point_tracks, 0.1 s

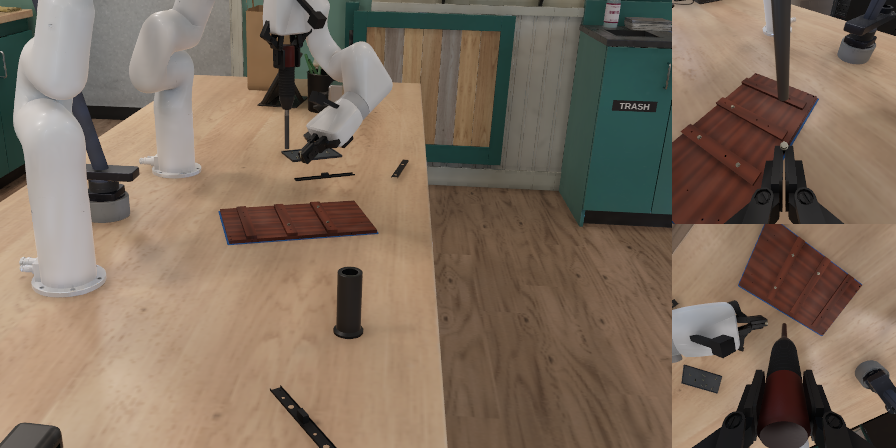R -104 -355 1573, -2 93 38, -71 25 -66, 34. L -61 -164 1702, -62 68 -39, -70 -27 66, 2. Camera 593, 2 -93 -37
0: (285.5, -4.5, 1.528)
1: (295.3, 53.3, 1.591)
2: (276.0, 56.0, 1.555)
10: (340.8, 118.1, 1.748)
11: (305.1, 150.1, 1.709)
12: (311.6, 152.0, 1.695)

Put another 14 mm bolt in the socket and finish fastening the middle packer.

0: (289.2, -3.3, 1.535)
1: (293.0, 55.0, 1.587)
2: (286.0, 56.0, 1.574)
10: (336.8, 118.8, 1.739)
11: (301.3, 151.3, 1.699)
12: (307.3, 153.1, 1.686)
